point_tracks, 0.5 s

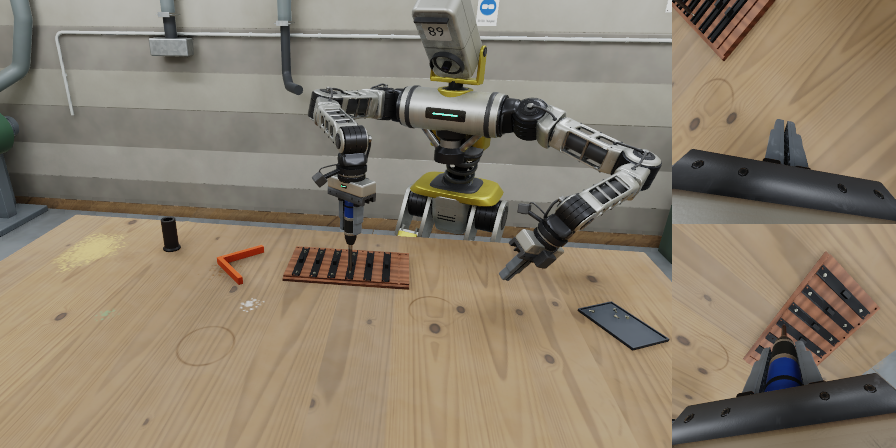R 35 6 1170, 0 91 41, -70 -29 65, 32. L 395 116 1144, -49 67 56, 83 17 53, 3. Base. Camera 623, 1 -91 -40
0: (350.5, 177.3, 1.121)
1: (357.7, 228.9, 1.153)
2: (342.0, 222.4, 1.187)
10: (543.5, 239.3, 1.077)
11: (509.2, 273.8, 1.150)
12: (502.6, 272.6, 1.138)
base: (0.000, 0.000, 0.000)

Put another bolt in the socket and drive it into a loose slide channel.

0: (350.6, 176.7, 1.121)
1: (356.2, 227.7, 1.156)
2: (343.6, 222.5, 1.183)
10: (585.4, 238.6, 1.067)
11: (568.8, 287.3, 1.113)
12: (558.9, 286.0, 1.106)
